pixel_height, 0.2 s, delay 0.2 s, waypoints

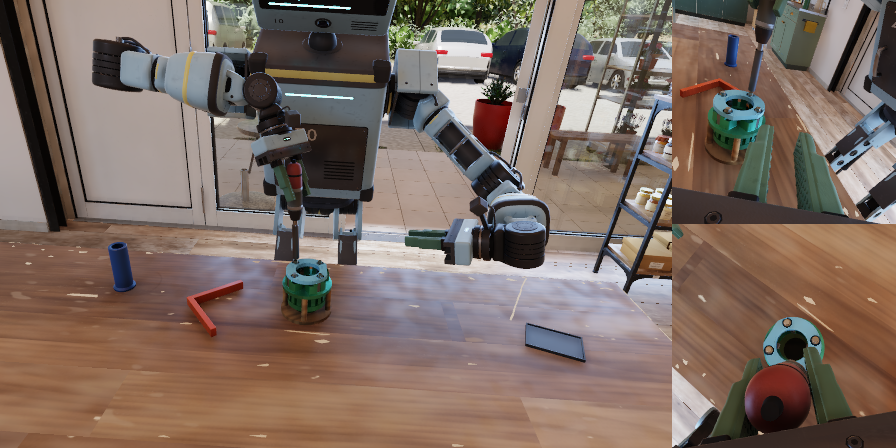R -60 337 829, 37 87 -33, -68 1 -74, 32. L 179 406 785, -89 20 40, 40 -3 91, 18. Base. Camera 609, 2 44 90, 100 -5 0

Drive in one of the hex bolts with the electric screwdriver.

R296193270500500500468 L412237203500501499500 B500500500
